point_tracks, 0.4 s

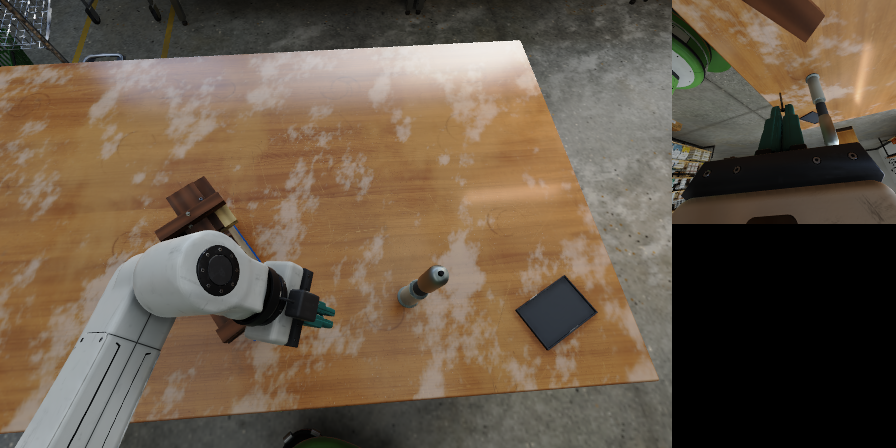R -21 139 465, 51 41 76, 18 -91 37, 6. Base. Head 20 68. Camera 703, 0 -37 -93
0: (267.0, 297.9, 0.373)
1: (319.5, 324.8, 0.460)
2: (322.9, 307.0, 0.469)
base: (0.000, 0.000, 0.000)
head: (0.349, 1.188)

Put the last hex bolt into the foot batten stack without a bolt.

0: (233.3, 302.4, 0.370)
1: (305.7, 321.6, 0.448)
2: (306.8, 307.4, 0.456)
